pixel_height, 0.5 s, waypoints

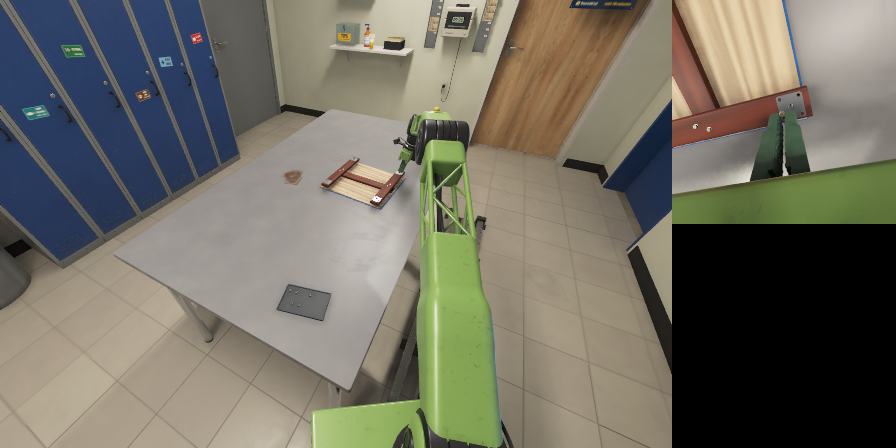R 319 702 1165, -17 98 11, 54 0 84, 6. Base. Head -5 42. Camera 748, 0 67 74, 100 0 0

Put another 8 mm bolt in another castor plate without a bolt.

R400174032500500500494 B500500500 E501500
